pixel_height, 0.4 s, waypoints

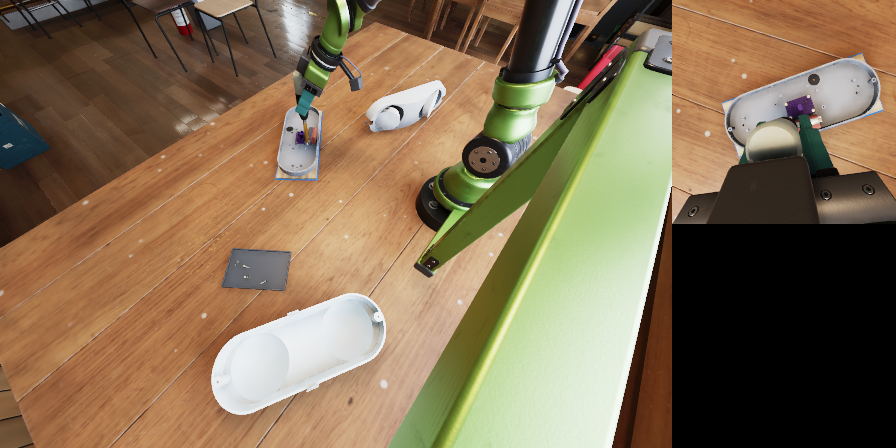R -85 373 560, -46 88 8, 18 0 98, 34. Camera 527, 0 88 47, 100 0 0

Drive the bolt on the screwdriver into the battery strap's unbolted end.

R303104152500500500466
